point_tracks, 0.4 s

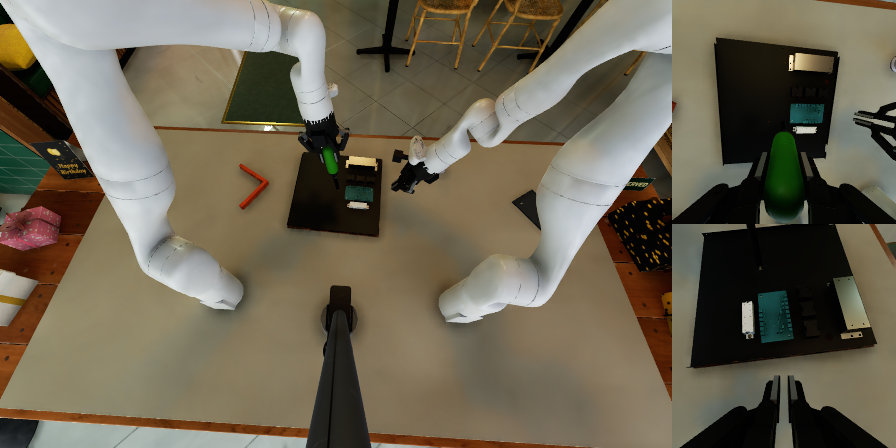R 198 -126 863, -44 32 84, 23 -86 45, 8. L -20 -193 749, 17 47 87, 98 -2 -18, 31. Camera 805, 0 -45 -89
0: (424.5, 164.7, 0.762)
1: (396.7, 187.0, 0.856)
2: (397.8, 179.9, 0.869)
10: (318.2, 117.9, 0.645)
11: (336.9, 152.3, 0.744)
12: (318.7, 153.5, 0.753)

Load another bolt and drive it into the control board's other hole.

0: (455.5, 165.7, 0.765)
1: (427.7, 189.6, 0.863)
2: (428.5, 182.2, 0.876)
10: (345.9, 122.8, 0.636)
11: (353.2, 157.3, 0.742)
12: (338.0, 156.7, 0.744)
